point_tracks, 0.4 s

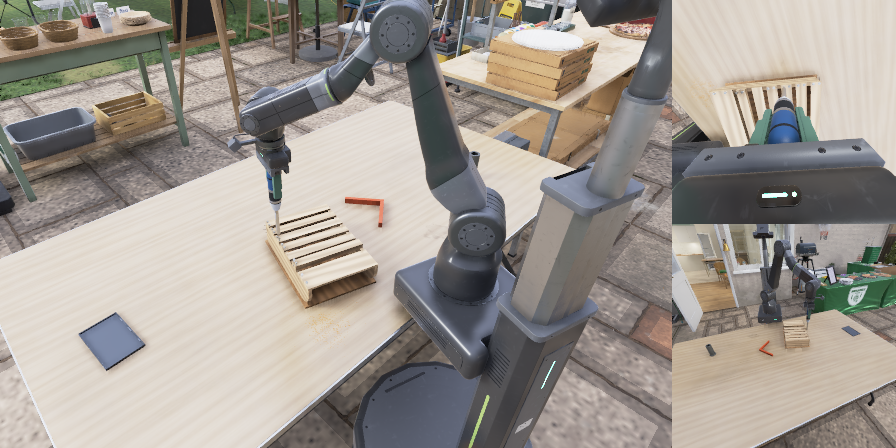R -157 -88 1163, -1 80 60, -44 -54 71, 32. Base. Camera 1645, 0 -79 -61
0: (270.1, 146.9, 1.091)
1: (277.3, 194.0, 1.145)
2: (270.3, 184.1, 1.182)
base: (0.000, 0.000, 0.000)

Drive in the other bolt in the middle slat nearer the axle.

0: (271.4, 152.1, 1.097)
1: (276.3, 195.5, 1.162)
2: (273.6, 191.7, 1.177)
